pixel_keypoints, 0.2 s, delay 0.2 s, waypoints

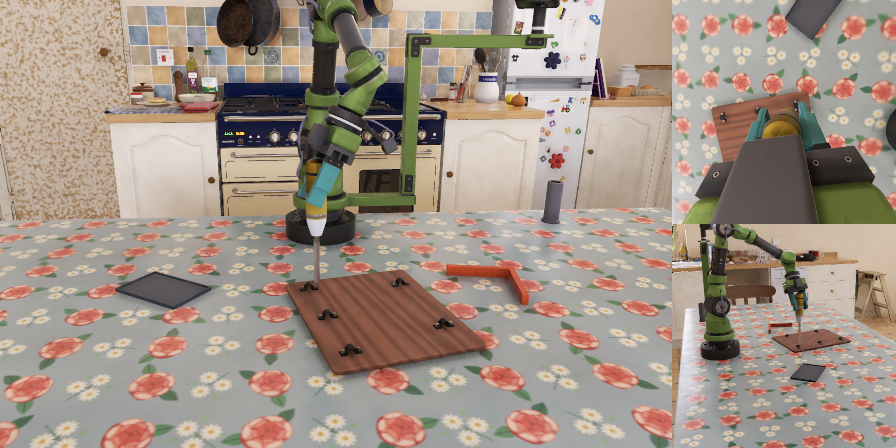R -41 -49 936, -42 90 11, -31 -26 92, 41. Camera 433, 1 -95 -31

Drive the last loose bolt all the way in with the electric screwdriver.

R505367502478465522475461484
